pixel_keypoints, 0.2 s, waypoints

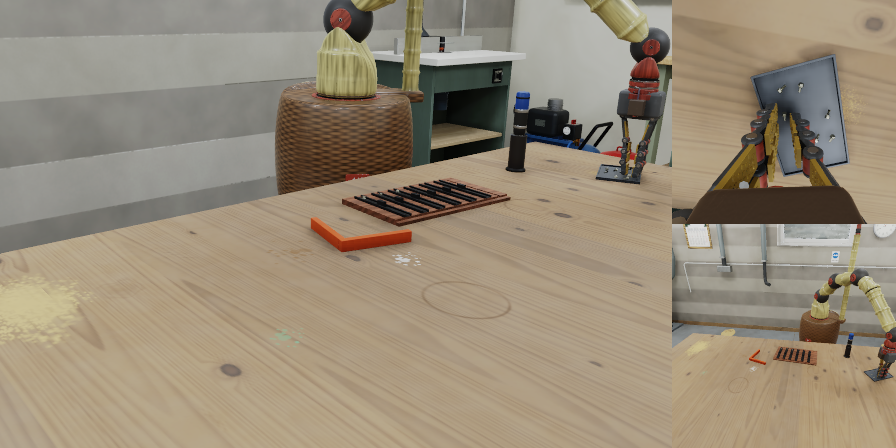R 700 -135 1577, -1 95 32, -80 -20 57, 14. Base. Camera 389, 2 -95 -32

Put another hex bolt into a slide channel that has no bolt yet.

R800341501798416502786414499 B500500500
